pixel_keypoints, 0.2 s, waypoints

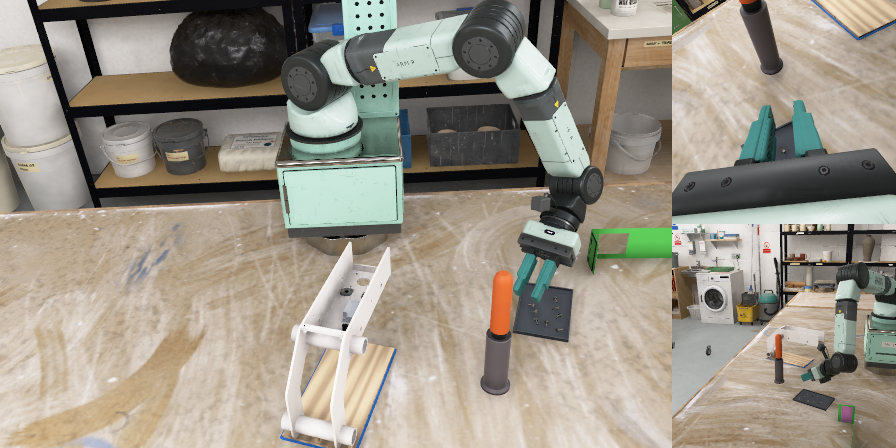R 340 118 1141, -46 86 -22, -78 -28 56, 23. Camera 1579, -8 -84 -54

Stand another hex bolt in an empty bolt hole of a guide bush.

R713514521715606509690600502
